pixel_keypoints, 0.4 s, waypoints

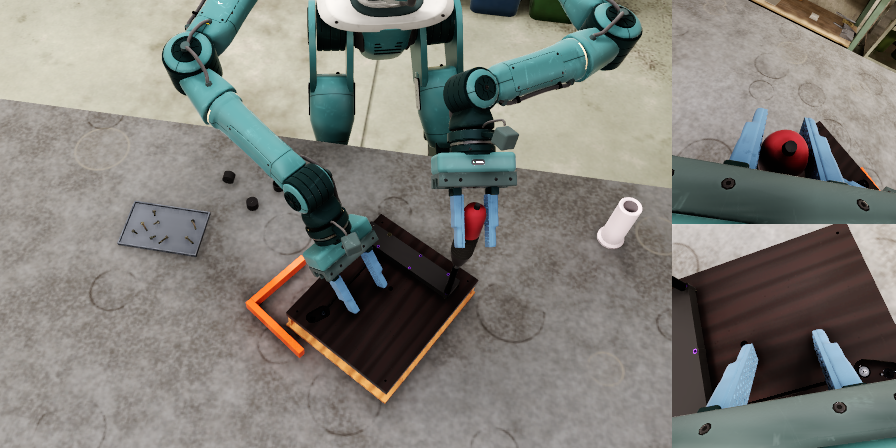R 49 113 1121, 43 80 42, -71 59 -38, 56. L 197 21 965, 3 100 -1, -99 2 -10, 34. Base. Camera 1830, 0 -54 -84

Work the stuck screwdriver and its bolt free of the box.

R497524512543584515510630514 L629397502622523502642522499
